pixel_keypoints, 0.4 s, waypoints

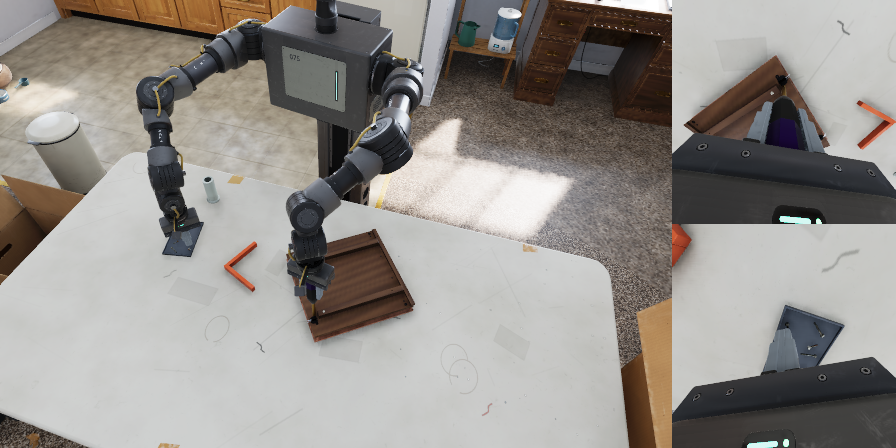R -482 56 1421, 0 64 76, -90 33 -28, 0. L -63 178 1154, -1 65 76, -89 -35 29, 33. Base. Camera 1166, 1 -65 -76

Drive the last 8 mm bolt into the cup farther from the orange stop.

R342488500356522501347527499 L474560503473598498479601507 B500500500
